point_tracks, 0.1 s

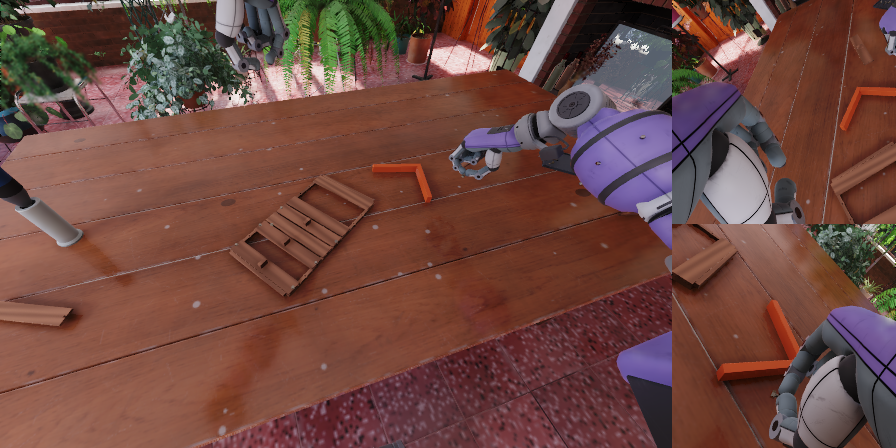R 297 -114 614, -6 59 80, -76 -55 35, 0, tips 17 41 106, 19 53 108, 6 45 63, -10 43 56. L -107 -229 391, 3 61 79, -63 63 -46, 5, tips 18 -33 106, 18 -61 108, 6 -43 74, -10 -41 66. Base. Head -17 50. Camera 476, 0 -64 -77
0: (490.7, 128.5, 0.517)
1: (467.1, 176.1, 0.610)
2: (459.1, 171.9, 0.617)
3: (0.017, 0.041, 0.106)
4: (0.019, 0.053, 0.108)
5: (0.006, 0.045, 0.063)
6: (-0.010, 0.043, 0.056)
10: (235.4, -47.0, 0.296)
11: (255.9, 71.1, 0.386)
12: (268.5, 65.0, 0.397)
13: (0.018, -0.033, 0.106)
14: (0.018, -0.061, 0.108)
15: (0.006, -0.043, 0.074)
16: (-0.010, -0.041, 0.066)
base: (0.000, 0.000, 0.000)
head: (-0.296, 0.874)

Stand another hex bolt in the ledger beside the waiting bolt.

0: (490.9, 128.6, 0.517)
1: (467.2, 176.2, 0.610)
2: (459.3, 171.9, 0.617)
3: (0.017, 0.045, 0.104)
4: (0.020, 0.050, 0.105)
5: (0.007, 0.045, 0.063)
10: (236.3, -47.2, 0.296)
11: (256.6, 70.9, 0.386)
12: (269.0, 64.9, 0.397)
base: (0.000, 0.021, 0.000)
head: (-0.295, 0.874)
